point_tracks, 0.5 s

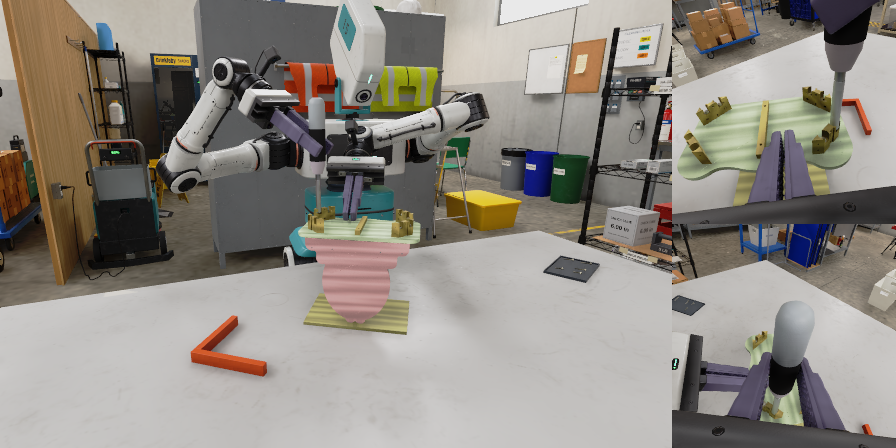R -30 -150 828, 73 64 -23, -48 24 -84, 32. L 29 -23 871, -12 70 -70, -99 -4 14, 4. Base. Camera 409, 0 -96 -27
0: (276.5, 110.7, 0.856)
1: (326.1, 145.2, 0.850)
2: (312.5, 147.7, 0.806)
10: (354.3, 175.4, 0.954)
11: (343.2, 211.8, 0.872)
12: (354.7, 212.2, 0.869)
base: (0.000, 0.000, 0.000)

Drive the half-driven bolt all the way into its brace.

0: (277.3, 113.8, 0.856)
1: (322.5, 149.6, 0.838)
2: (317.3, 150.6, 0.821)
10: (354.4, 177.0, 0.954)
11: (342.6, 214.0, 0.874)
12: (355.6, 214.5, 0.870)
